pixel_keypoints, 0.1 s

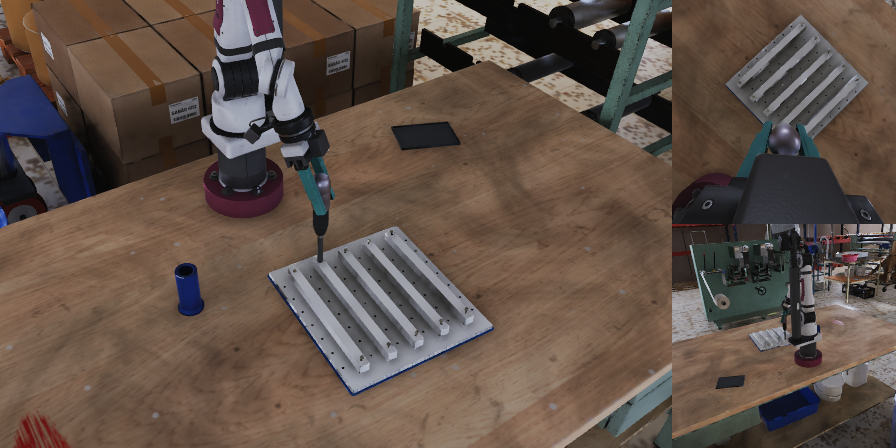R -21 -41 1256, 30 79 54, -33 61 -72, 34. Camera 968, 3 -76 -65

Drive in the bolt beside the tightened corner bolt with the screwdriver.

R465380501489460492485470511
